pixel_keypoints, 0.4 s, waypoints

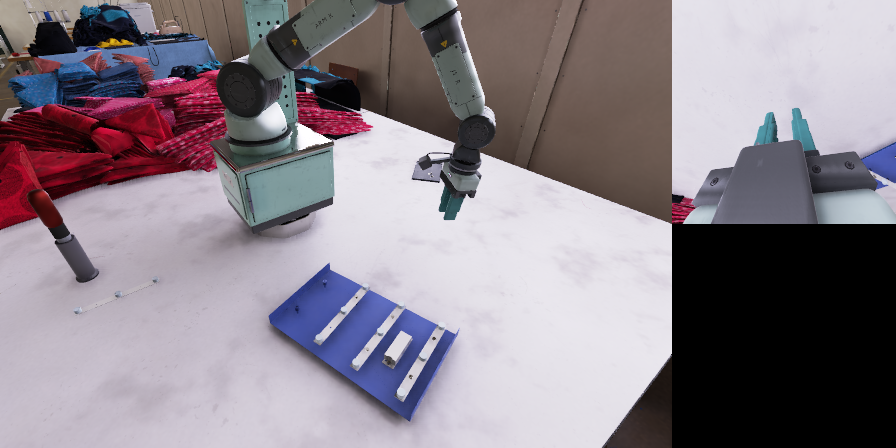R 281 -32 836, -6 77 64, 12 64 -76, 24. Camera 553, -3 -82 -58

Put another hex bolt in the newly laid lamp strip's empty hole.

R625385644606440615621446642
